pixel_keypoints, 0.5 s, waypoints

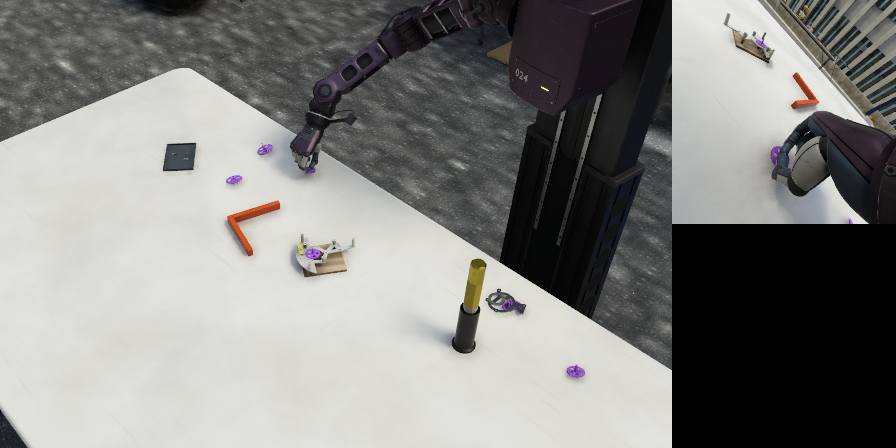R -69 -136 1879, -3 79 61, -54 50 -67, 0, tips 15 33 89, 16 45 91, 6 38 52, -8 36 47, -18 35 43. Base. Camera 1164, 1 -75 -66

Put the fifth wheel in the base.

R466367463468427465463432465t501504498i501496498m500500500r500500500l500500500 B500500500
